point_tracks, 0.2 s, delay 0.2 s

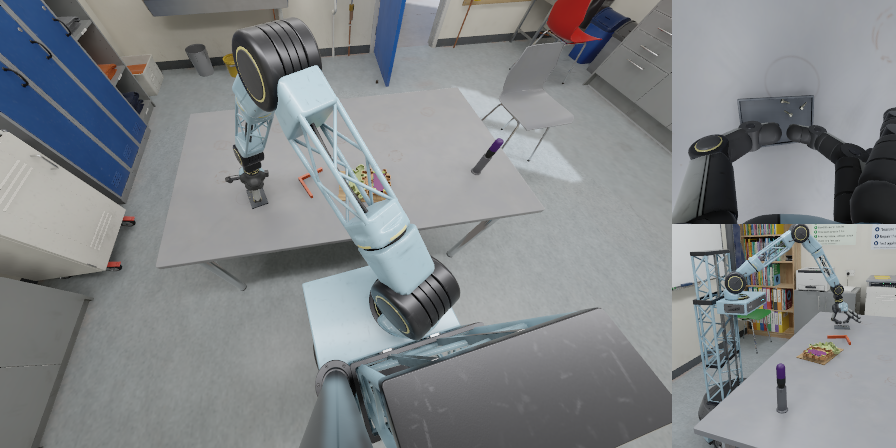R -374 -146 1048, -24 38 89, -33 -90 29, 5, tips 0 -15 157, 30 125 157, 0 13 160, -30 124 158. Base. Camera 883, 0 -48 -88
0: (251.8, 176.8, 0.941)
1: (254.6, 193.7, 1.045)
2: (253.4, 189.0, 1.052)
3: (0.000, -0.015, 0.157)
4: (0.030, 0.125, 0.157)
5: (0.000, 0.013, 0.160)
6: (-0.030, 0.124, 0.158)
base: (0.000, 0.000, 0.000)

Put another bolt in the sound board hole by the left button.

0: (249.3, 175.6, 0.949)
1: (254.5, 192.7, 1.054)
2: (250.6, 189.3, 1.057)
4: (0.030, 0.124, 0.157)
6: (-0.030, 0.125, 0.157)
